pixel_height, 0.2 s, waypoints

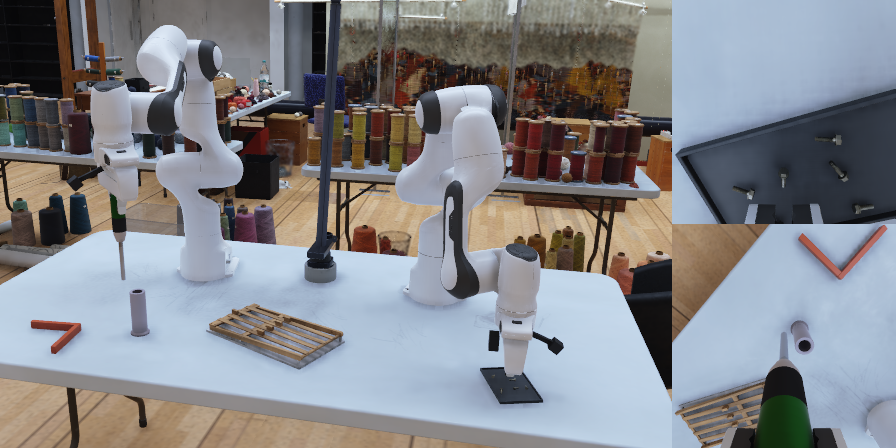R -502 454 1569, 0 100 0, -54 0 84, 32. L 408 773 1408, 0 100 0, -19 0 -98, 9. Camera 808, 1 30 95, 100 -2 0

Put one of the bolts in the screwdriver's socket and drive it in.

R117205355500500500468 L508374017500501500501
